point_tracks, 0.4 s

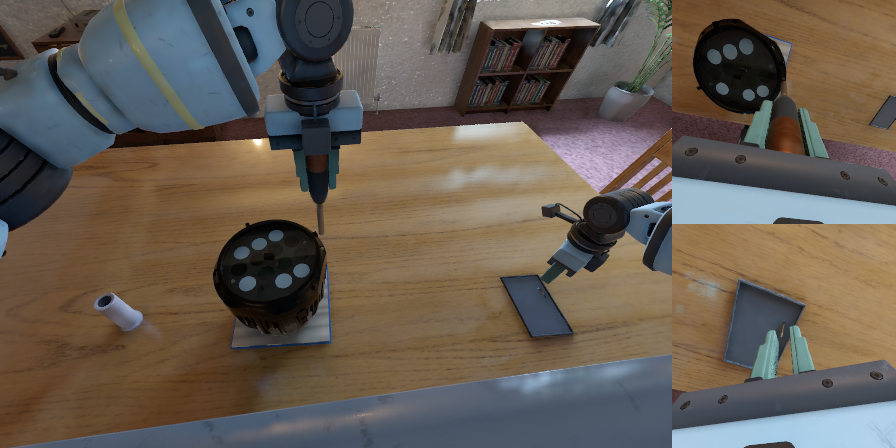R 489 115 651, 0 66 75, 78 -47 41, 16. L -27 -64 423, 0 64 76, 99 -9 7, 30. Base. Camera 630, 0 -66 -75
0: (583.7, 241.1, 0.561)
1: (545.7, 277.8, 0.644)
2: (553.1, 269.3, 0.659)
10: (311.8, 100.6, 0.331)
11: (333.9, 178.1, 0.425)
12: (300.1, 180.8, 0.421)
base: (0.000, 0.000, 0.000)

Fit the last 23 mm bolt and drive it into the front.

0: (577.9, 246.5, 0.574)
1: (541.9, 281.2, 0.658)
2: (548.2, 273.8, 0.671)
10: (311.6, 100.1, 0.330)
11: (324.1, 178.5, 0.423)
12: (309.9, 179.6, 0.422)
